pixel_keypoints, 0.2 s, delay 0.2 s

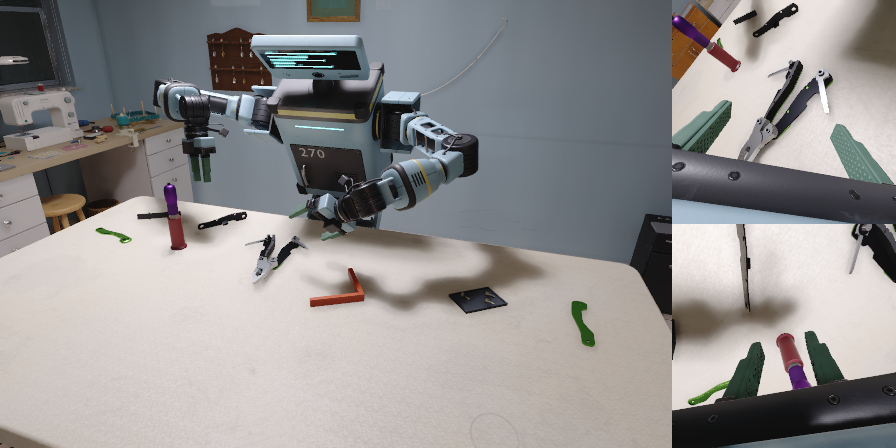R -408 -141 1338, 4 97 23, 74 13 -66, 46. L -70 4 1182, -71 29 64, 68 50 53, 110. Base. Camera 601, 0 -91 -40

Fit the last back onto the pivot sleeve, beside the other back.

R343379551344436550351437539 L505480500 B500500500
